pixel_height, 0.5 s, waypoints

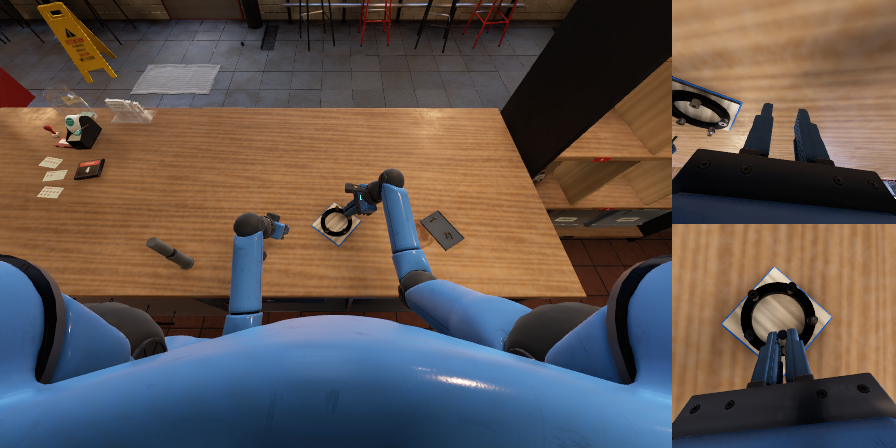R 45 760 455, -53 85 5, -18 -16 97, 11. L -195 770 390, 16 89 43, -94 0 34, 28. Base. Head 0 62. Camera 846, 0 88 47, 100 0 0

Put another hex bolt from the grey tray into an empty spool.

R328209075472536509489 L280228075 B500500500 E500501
